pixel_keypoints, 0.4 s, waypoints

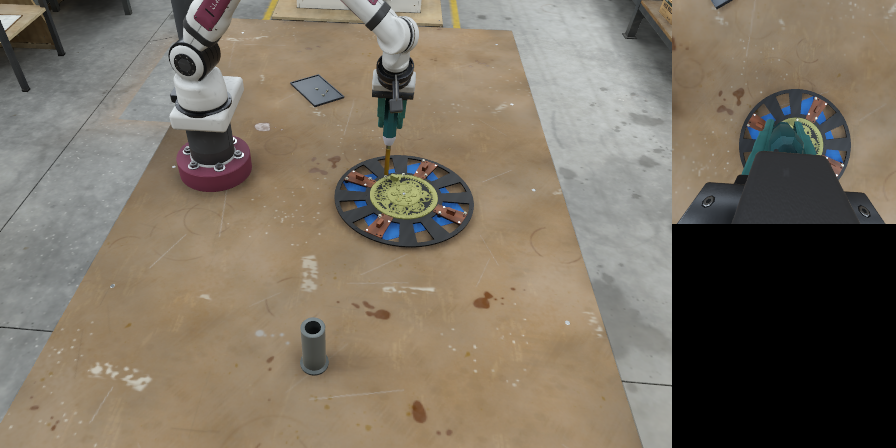R 116 -218 1158, 4 45 89, 99 8 -8, 28. Camera 1563, 0 -72 -69

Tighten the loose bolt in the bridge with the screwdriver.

R556292502548348501557349503
